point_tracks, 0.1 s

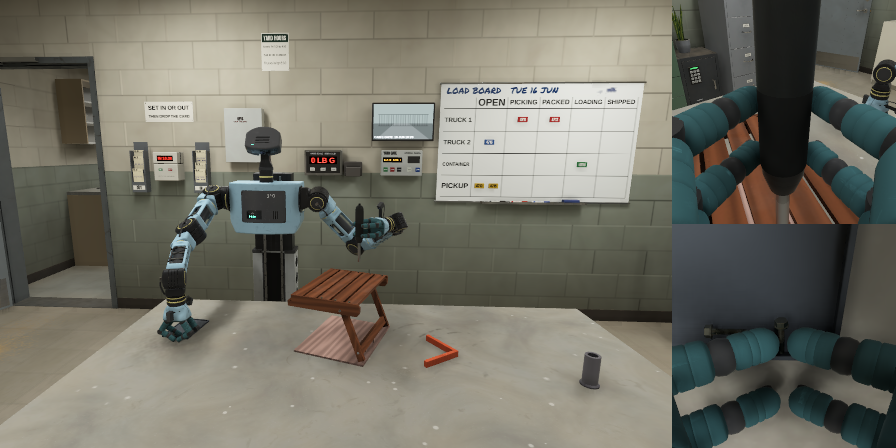R -528 396 1343, 0 98 18, 99 3 -16, 3, tips 19 -10 108, 19 10 108, -19 10 109, -19 -10 109. L 86 22 1426, -72 12 -69, -70 -14 70, 22, tips 19 20 130, 19 -19 130, -19 -19 130, -19 19 130. Base. Camera 625, 0 -98 -18
0: (175.9, 306.6, 1.321)
1: (175.4, 339.9, 1.345)
2: (181.8, 340.4, 1.341)
3: (0.019, -0.010, 0.108)
4: (0.019, 0.010, 0.108)
5: (-0.019, 0.010, 0.109)
6: (-0.019, -0.010, 0.109)
10: (380.3, 224.9, 1.508)
11: (354.6, 228.3, 1.441)
12: (363.4, 230.0, 1.411)
13: (0.019, 0.020, 0.130)
14: (0.019, -0.019, 0.130)
15: (-0.019, -0.019, 0.130)
16: (-0.019, 0.019, 0.130)
base: (0.000, 0.000, 0.000)

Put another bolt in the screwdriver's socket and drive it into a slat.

0: (175.9, 307.1, 1.322)
1: (175.4, 340.5, 1.345)
2: (181.7, 341.0, 1.342)
3: (0.019, -0.008, 0.109)
4: (0.019, 0.008, 0.109)
5: (-0.019, 0.008, 0.109)
6: (-0.019, -0.007, 0.109)
10: (380.3, 224.8, 1.508)
11: (356.1, 228.5, 1.435)
12: (361.8, 229.6, 1.416)
13: (0.019, -0.003, 0.120)
14: (0.019, 0.016, 0.110)
15: (-0.019, 0.016, 0.110)
16: (-0.019, -0.017, 0.107)
